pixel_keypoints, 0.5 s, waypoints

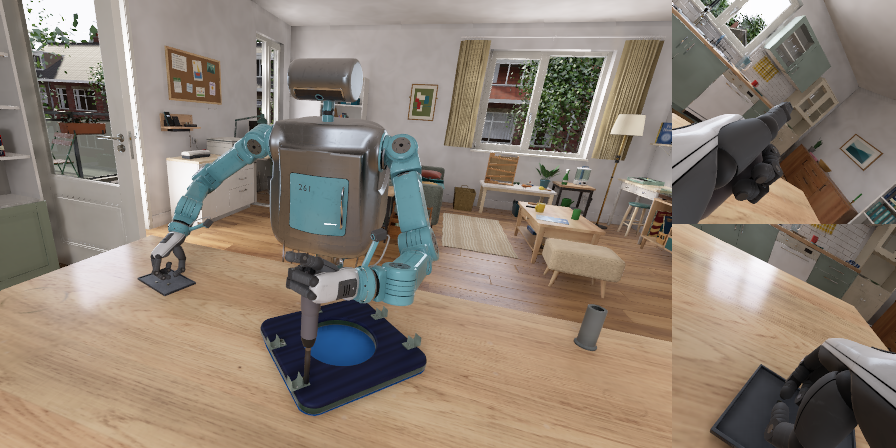R -480 162 965, 14 98 13, -55 19 -81, 0, tips 18 36 106, 18 59 108, 6 43 74. L -98 78 563, -94 -21 26, 31 -22 93, 0, tips 65 -95 80, 22 -33 65, 5 -30 61. Base. Camera 497, 7 -95 -30

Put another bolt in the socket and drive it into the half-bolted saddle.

R328521499339580496334582503t500500500i500500500m500500500 L508602505445569504439576504t498499500i500497497m500496496 B500500500
